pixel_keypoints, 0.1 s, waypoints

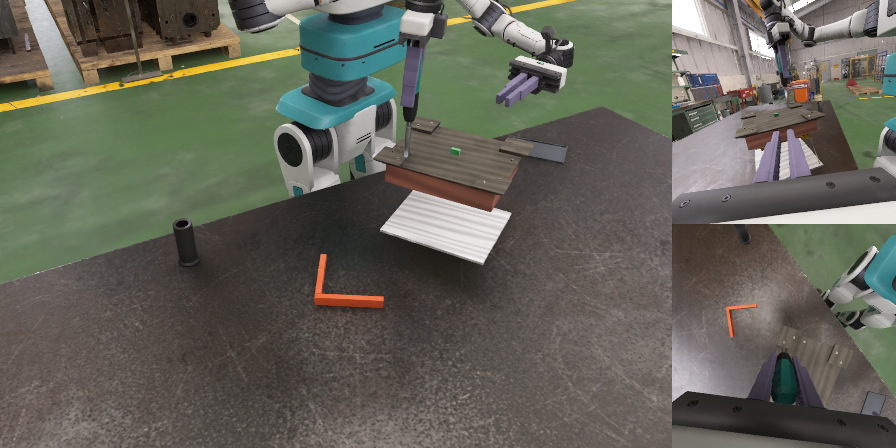R 140 -243 1123, -6 79 61, 31 -56 77, 27. L 393 -291 1371, -69 53 -49, -72 -41 56, 13. Base. Camera 802, 0 -81 -59

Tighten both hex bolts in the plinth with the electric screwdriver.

R581215499571312509573305491 L694281500661309500673315500 B500500500
